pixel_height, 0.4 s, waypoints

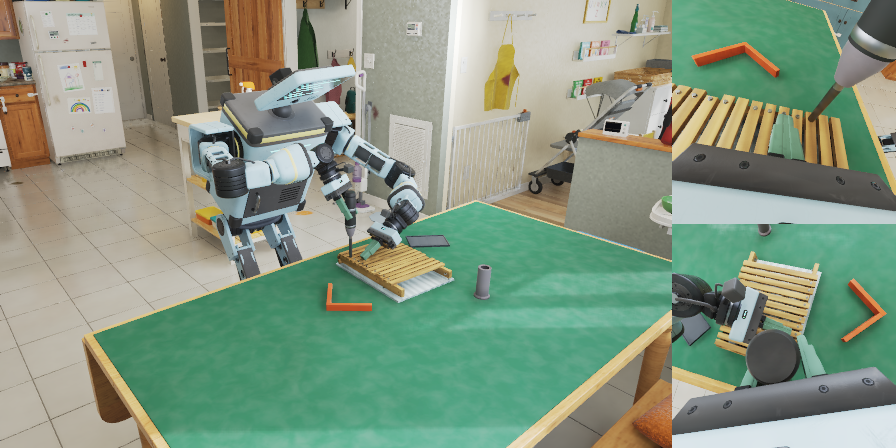R 47 602 1584, 48 85 -23, -43 0 -90, 36. L 92 744 1566, -68 53 -50, -58 1 81, 0. Base. Camera 804, 0 37 93, 100 0 0

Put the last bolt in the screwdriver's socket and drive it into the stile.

R350215195501501501490 L364255060 B500500500
